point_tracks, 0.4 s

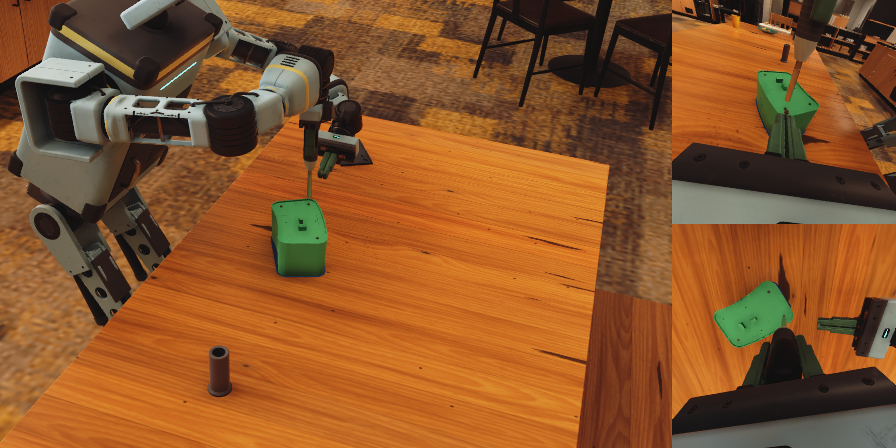R -58 -180 1925, -5 83 55, 10 -55 83, 34. L -31 -127 2056, -32 74 -60, -95 -22 23, 2. Base. Camera 1923, 6 -83 -55
0: (312.0, 98.4, 1.858)
1: (308.7, 151.0, 1.902)
2: (311.6, 140.2, 1.947)
10: (337.6, 139.2, 2.127)
11: (318.3, 171.0, 2.058)
12: (326.5, 172.8, 2.053)
base: (0.000, 0.000, 0.000)

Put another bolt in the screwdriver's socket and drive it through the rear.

0: (310.4, 83.7, 1.810)
1: (308.0, 134.6, 1.868)
2: (309.2, 130.5, 1.885)
10: (327.1, 158.2, 2.076)
11: (307.3, 187.2, 1.996)
12: (315.1, 188.9, 1.991)
